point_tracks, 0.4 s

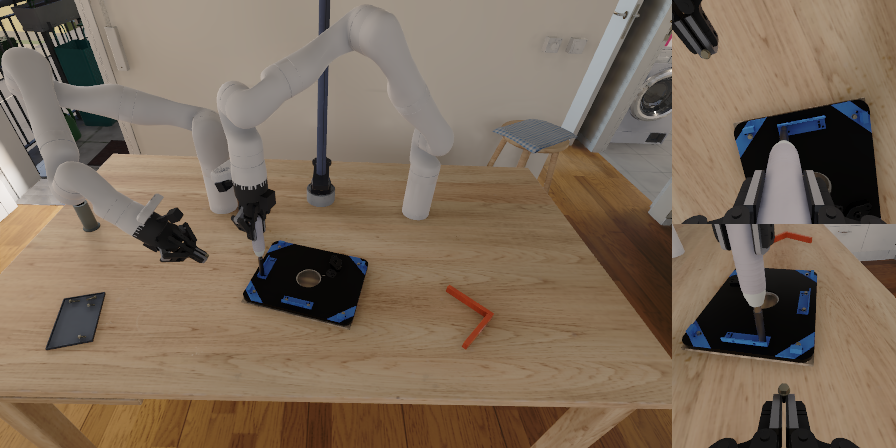R -348 77 929, 76 54 35, -11 65 -76, 2. L -194 9 899, -4 76 64, 44 -56 70, 30. Camera 783, 4 -77 -64
0: (151.8, 228.0, 0.886)
1: (198.3, 250.4, 0.937)
2: (194.9, 256.8, 0.920)
10: (250.0, 186.1, 0.822)
11: (261.1, 221.2, 0.917)
12: (249.0, 232.8, 0.882)

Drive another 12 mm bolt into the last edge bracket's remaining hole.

0: (152.6, 228.3, 0.887)
1: (199.0, 250.9, 0.937)
2: (196.0, 256.5, 0.921)
10: (247.3, 170.3, 0.794)
11: (255.7, 211.6, 0.878)
12: (250.5, 216.3, 0.864)
